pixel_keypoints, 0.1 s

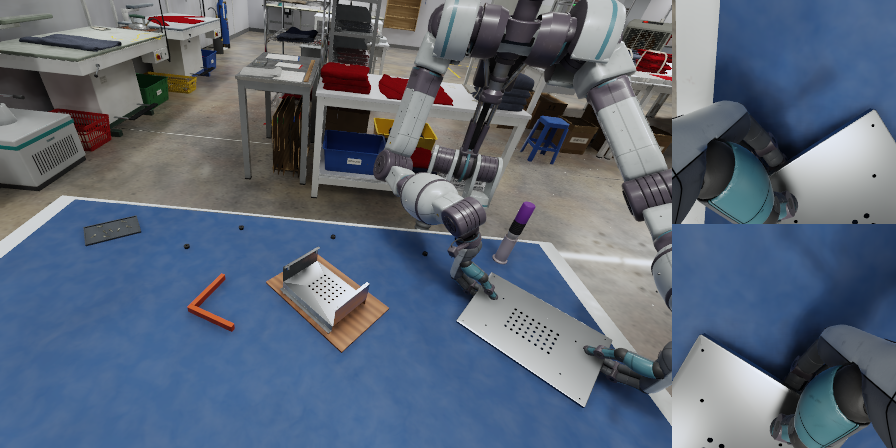R 427 197 907, 67 74 -7, -28 34 90, 3, tips 21 48 153, 30 75 154, 6 67 154. L 620 315 779, -58 -8 81, -44 -81 -39, 2, tips 21 -47 153, 30 -74 154, 6 -66 154. Base. Camera 1461, 10 -80 -60

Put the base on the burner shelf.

R621556500652604505648604496t501512496i500496499m500497498 L824728499754691502755697498t501491497i500503499m501504498 B500500500
